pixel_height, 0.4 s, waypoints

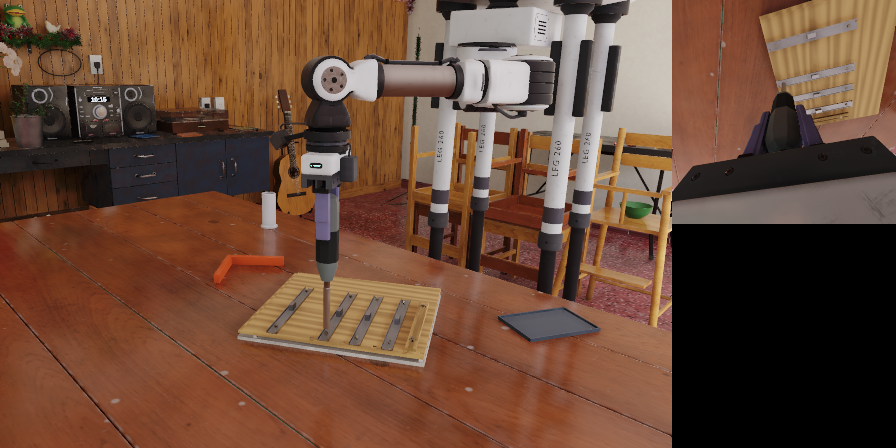R -10 236 828, 1 100 0, 27 0 96, 34. Base. Camera 439, 0 27 96, 100 -2 0

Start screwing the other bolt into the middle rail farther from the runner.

R326230198501500501466 B500500500
